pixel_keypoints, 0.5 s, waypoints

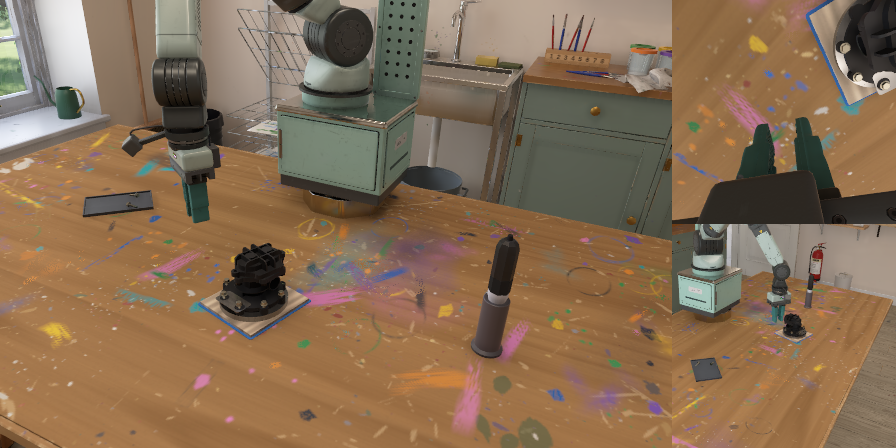R -242 -22 920, 0 89 46, 51 39 -77, 21. Camera 545, 3 -88 -47

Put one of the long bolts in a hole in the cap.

R295374650312454641307466640
